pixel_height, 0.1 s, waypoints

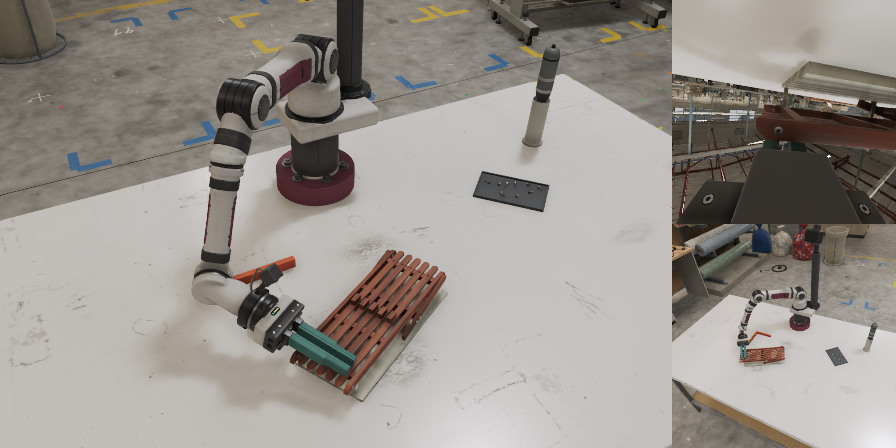R 14 767 617, 85 22 -48, 48 5 88, 10. Camera 827, 0 63 78, 100 0 0

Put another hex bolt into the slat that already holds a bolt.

R344358068500500500500
